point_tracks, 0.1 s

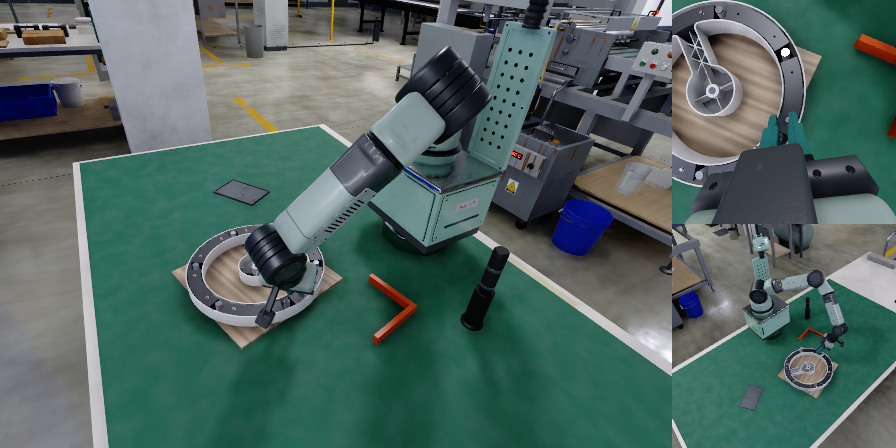R -82 132 754, 4 40 92, 98 14 -10, 15. Camera 616, 6 -81 -58
0: (286.1, 270.9, 0.644)
1: (287.4, 285.7, 0.756)
2: (303.7, 288.4, 0.752)

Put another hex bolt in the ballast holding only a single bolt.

0: (281.9, 251.6, 0.666)
1: (283.1, 273.5, 0.773)
2: (299.1, 276.2, 0.769)
